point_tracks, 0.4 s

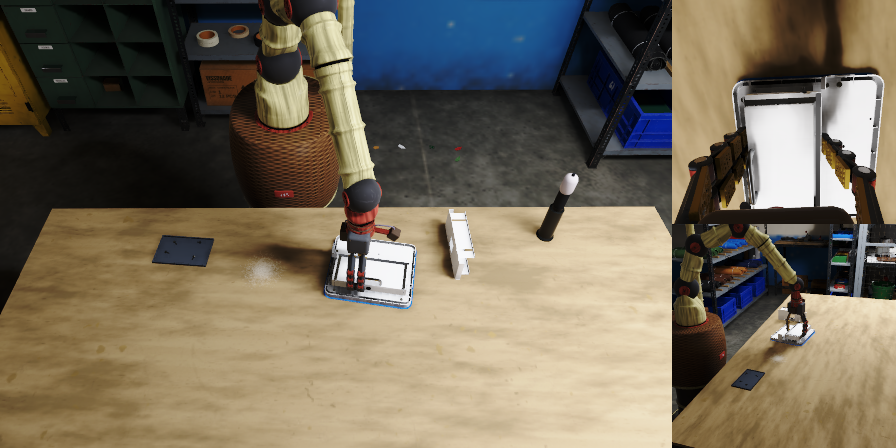R 59 120 1349, 1 67 75, 17 -74 66, 88. Base. Camera 1893, 0 -66 -75
0: (359.0, 239.5, 1.260)
1: (354.6, 286.4, 1.314)
2: (360.6, 253.3, 1.384)
base: (0.000, 0.000, 0.000)

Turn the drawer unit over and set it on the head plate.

0: (358.0, 240.2, 1.263)
1: (354.2, 285.7, 1.319)
2: (359.7, 255.7, 1.384)
